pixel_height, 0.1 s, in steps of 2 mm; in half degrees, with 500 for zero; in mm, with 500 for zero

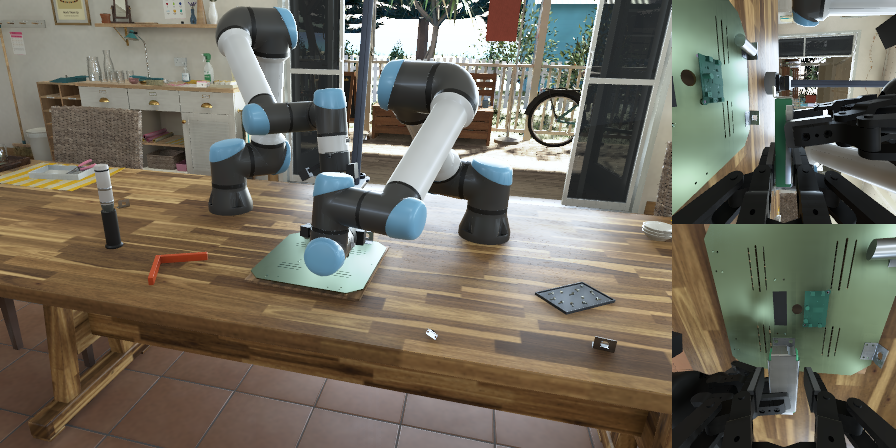R 12 424 1165, 9 98 -18, 33 14 93, 44. L 38 445 1133, 21 13 97, 3 -99 13, 16. Camera 1338, 0 37 93, 100 -1 0

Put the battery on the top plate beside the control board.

R338211457500500500476 L349223447500500500492
